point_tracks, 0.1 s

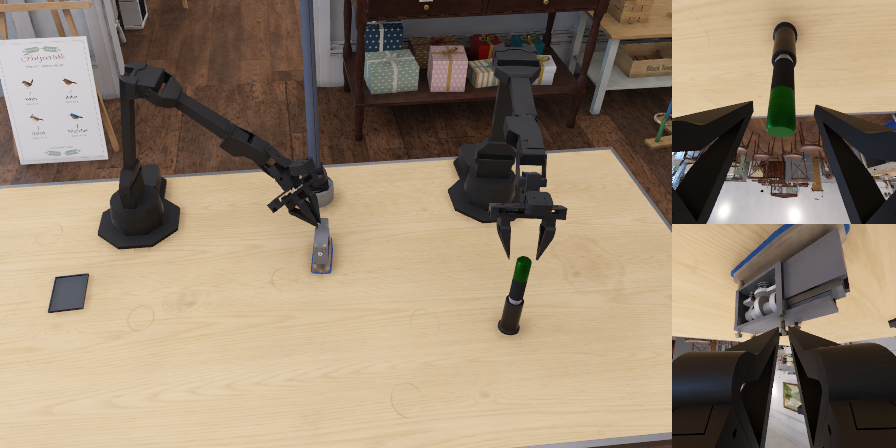R -47 -8 1641, 62 78 4, 60 -51 61, 8. L 387 62 1400, -2 98 19, 100 3 -5, 56. Camera 1152, 0 -76 -64
0: (284.5, 180.7, 1.636)
1: (311.8, 222.7, 1.632)
2: (319.0, 216.8, 1.650)
10: (527.1, 195.6, 1.377)
11: (541.2, 253.8, 1.398)
12: (504.0, 252.5, 1.402)

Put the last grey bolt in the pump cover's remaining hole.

0: (284.7, 181.3, 1.637)
1: (312.6, 222.6, 1.634)
2: (318.6, 217.8, 1.649)
10: (527.0, 195.7, 1.377)
11: (541.1, 253.9, 1.398)
12: (503.9, 252.5, 1.402)
